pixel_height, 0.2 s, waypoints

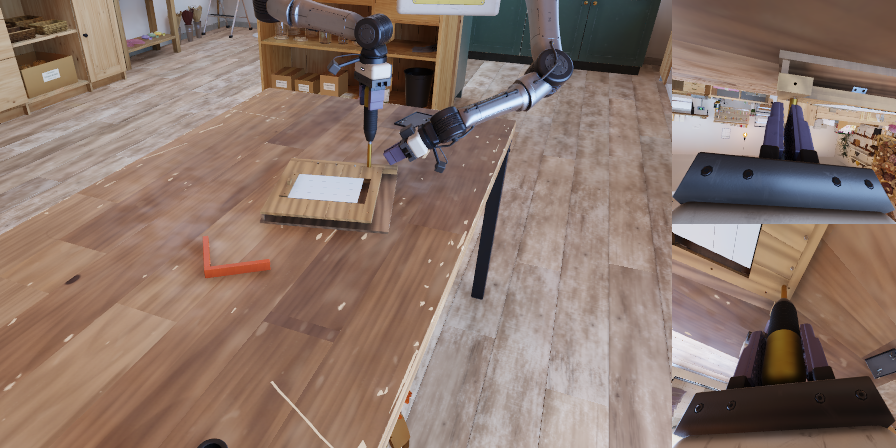R 89 438 1343, 0 100 0, -43 0 90, 36. L 148 588 1346, -80 57 18, -23 -1 -97, 6. Base. Camera 650, 0 51 86, 100 0 0

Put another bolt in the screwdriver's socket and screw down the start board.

R370102209499500500465 L390155061500500501502 B499500500
